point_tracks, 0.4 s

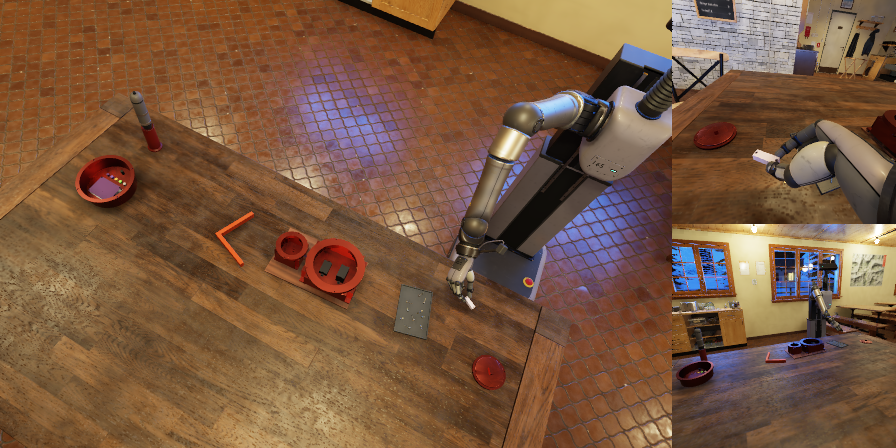R 363 203 1190, 32 87 38, -81 46 -37, 1, tips 14 30 104, 13 49 104, 6 37 56, -9 35 50. Base. Camera 1168, 10 -51 -85
0: (456.2, 259.8, 1.144)
1: (467.8, 293.7, 1.194)
2: (462.6, 297.7, 1.186)
3: (0.014, 0.030, 0.104)
4: (0.013, 0.049, 0.104)
5: (0.006, 0.037, 0.056)
6: (-0.009, 0.035, 0.050)
base: (0.000, 0.000, 0.000)

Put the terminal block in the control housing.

0: (462.8, 250.9, 1.100)
1: (474.5, 286.6, 1.150)
2: (469.4, 290.5, 1.142)
3: (0.014, 0.032, 0.104)
4: (0.014, 0.047, 0.104)
